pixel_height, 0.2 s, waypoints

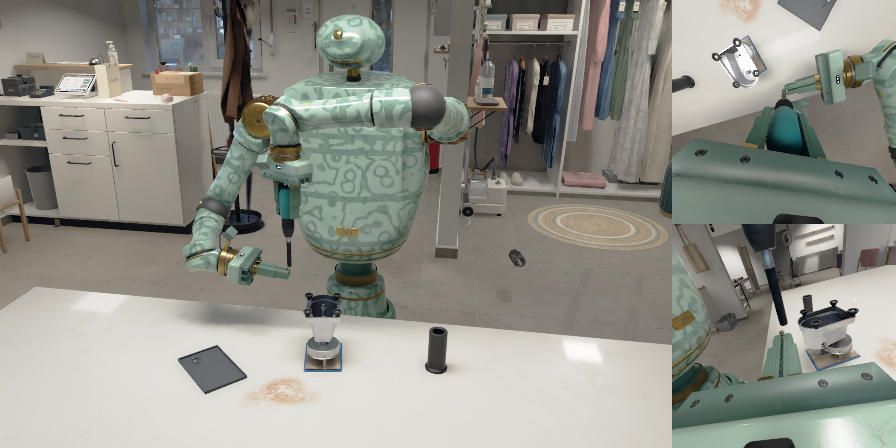R -123 584 1238, 97 13 -19, -19 0 -98, 2. L -110 427 1229, 0 100 0, -75 -1 66, 34. Base. Camera 735, 0 35 94, 100 0 0

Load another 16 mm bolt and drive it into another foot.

R283272151500500500498 L286210307500500500490 B500500500
